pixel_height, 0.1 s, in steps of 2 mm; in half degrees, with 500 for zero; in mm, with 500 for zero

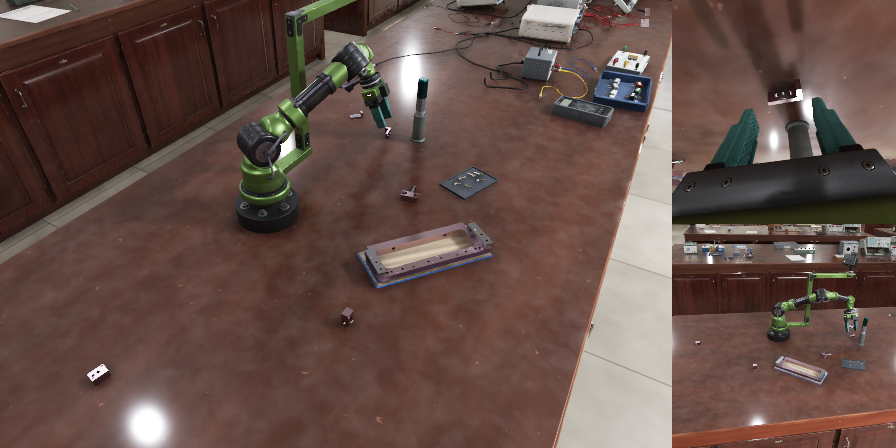R 144 752 1464, 35 93 -13, 35 0 93, 62. Camera 1572, -1 63 77, 100 2 0

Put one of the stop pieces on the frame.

R383119409
